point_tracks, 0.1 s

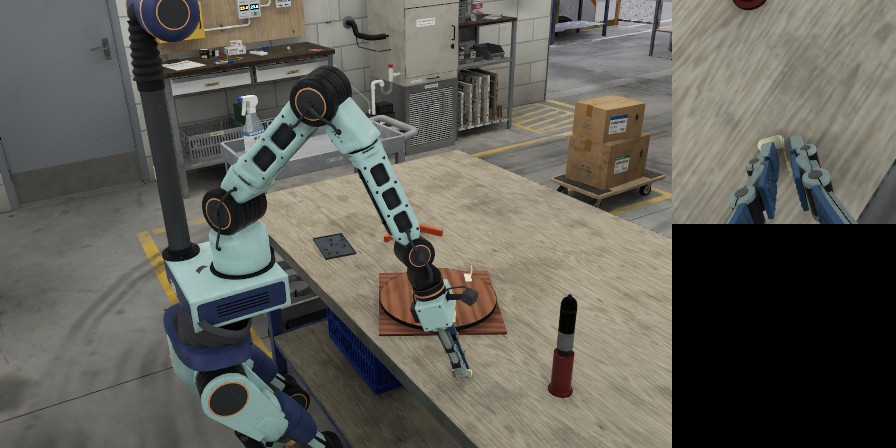R 262 297 1346, 39 87 31, -25 42 -87, 14. Base. Camera 1635, -6 -91 -41
0: (440.3, 317.0, 1.309)
1: (460.2, 358.9, 1.361)
2: (458.9, 368.9, 1.331)
base: (0.000, 0.000, 0.000)

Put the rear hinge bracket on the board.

0: (441.0, 319.3, 1.311)
1: (460.9, 361.1, 1.363)
2: (459.6, 371.1, 1.333)
